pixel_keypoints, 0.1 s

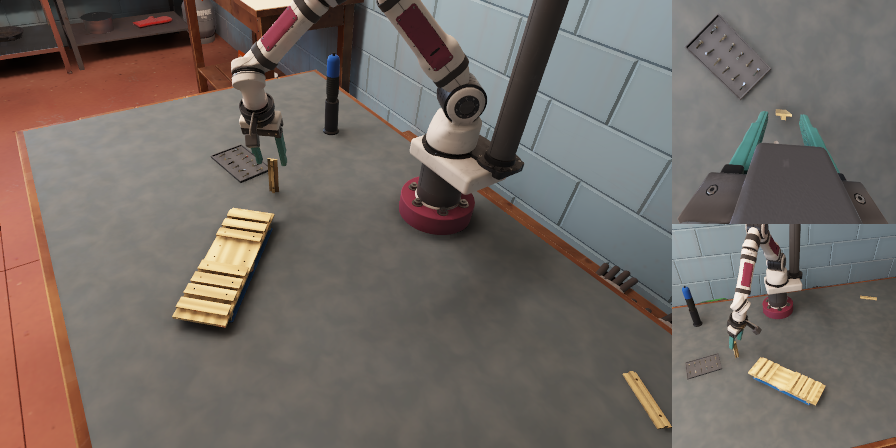R -148 -149 1054, 6 52 85, 99 10 -12, 46. Camera 685, 4 -75 -66

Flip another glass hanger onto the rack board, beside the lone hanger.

R430329521422397500450400501
